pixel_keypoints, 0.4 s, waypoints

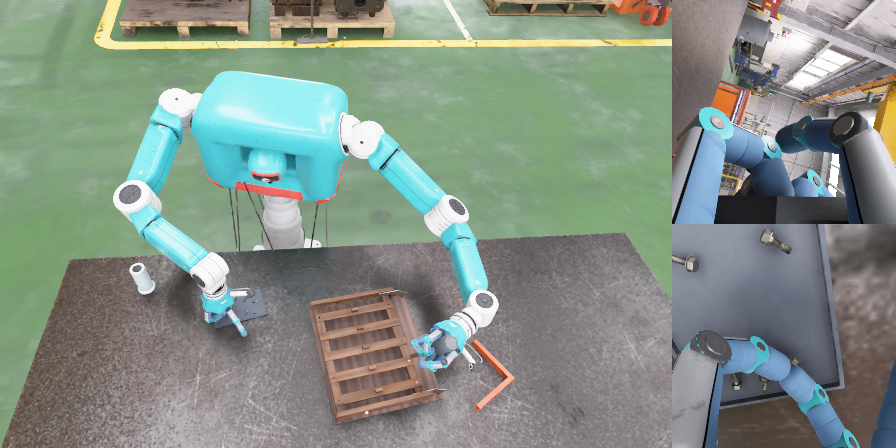R -314 252 1213, -5 65 76, -65 56 -52, 0, tips 0 -5 110, 87 0 116, 0 6 111, -87 0 116. L 182 303 945, -76 48 -44, 61 28 -74, 0, tips 0 3 115, 6 0 78, 0 -11 77, -8 0 77. Base. Camera 1105, 4 -65 -76

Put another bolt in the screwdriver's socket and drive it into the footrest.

R379597493t500508494i495500503m500488491r499500500 L618658499587711497578701502t500500500i494500441m502488440r486498440 B500500500
